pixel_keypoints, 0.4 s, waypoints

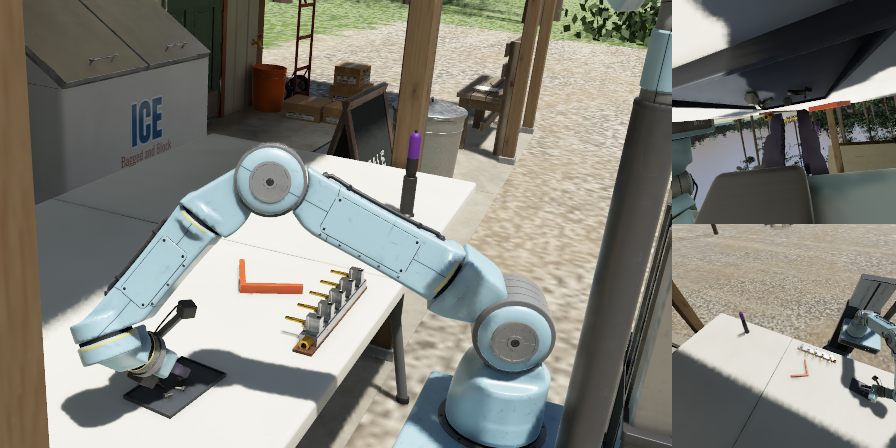R -255 239 1237, 38 41 83, -82 -27 51, 14. Base. Camera 720, 9 -93 -36

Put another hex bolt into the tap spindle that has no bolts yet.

R300695507351731505337720505 B500500500
